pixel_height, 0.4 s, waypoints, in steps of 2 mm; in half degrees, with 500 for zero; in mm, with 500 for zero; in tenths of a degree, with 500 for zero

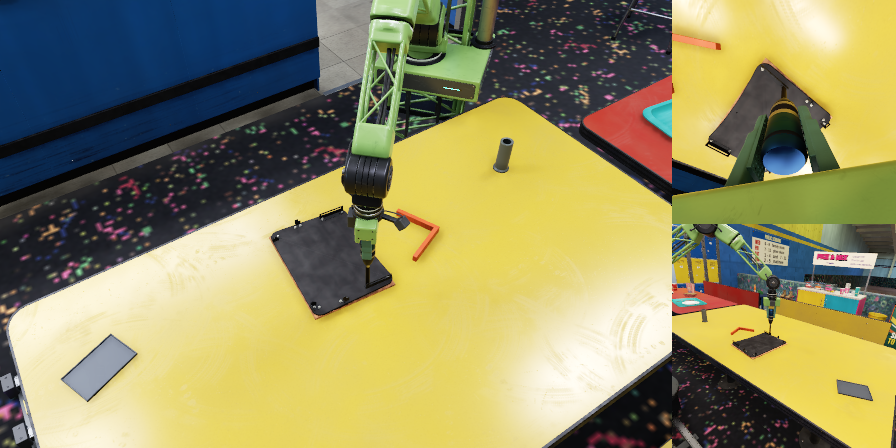R 45 1055 885, 1 100 0, -15 0 -99, 36. Base. Camera 1971, -2 73 68, 100 3 0

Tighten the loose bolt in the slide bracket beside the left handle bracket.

R366249459500464500490 B500500500
